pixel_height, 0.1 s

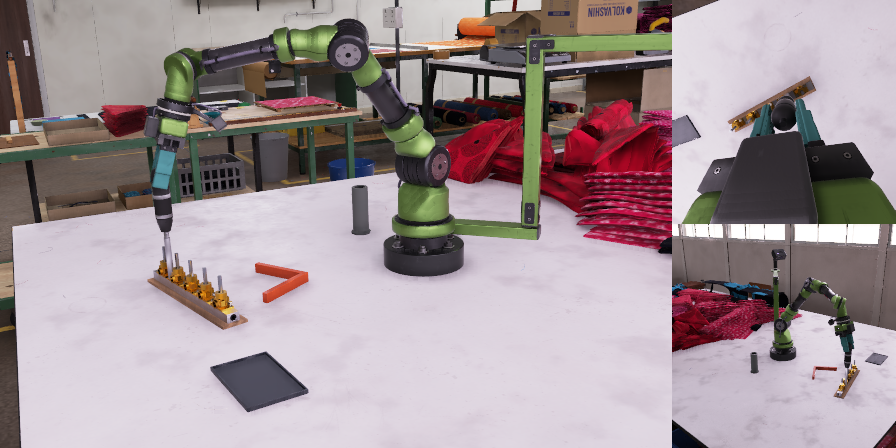R -352 310 1389, -29 95 -10, -33 0 95, 33. Camera 540, -1 29 96, 100 4 0

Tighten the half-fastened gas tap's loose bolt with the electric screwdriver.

R158176234500500500467
